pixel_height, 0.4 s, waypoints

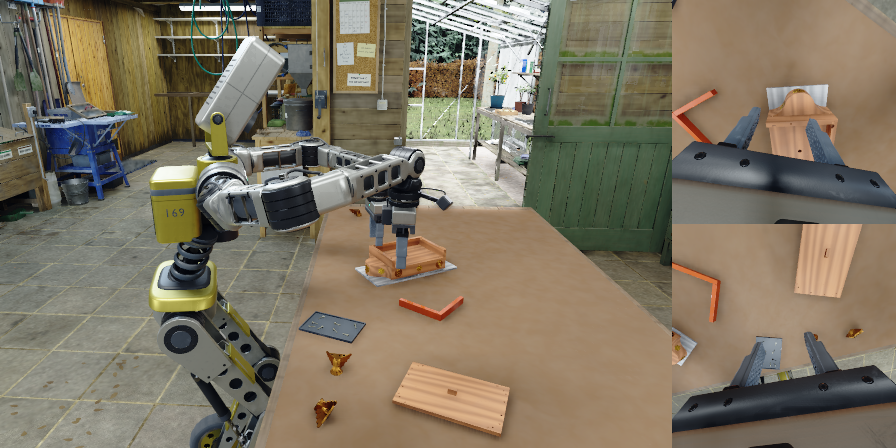R 142 398 939, -1 100 0, -12 0 -99, 55. L 122 500 1330, 0 100 0, -17 0 99, 65. Base. Camera 646, 0 32 95, 100 0 0

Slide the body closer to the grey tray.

R419298177500515499488 L384233136501486500491 B500500500
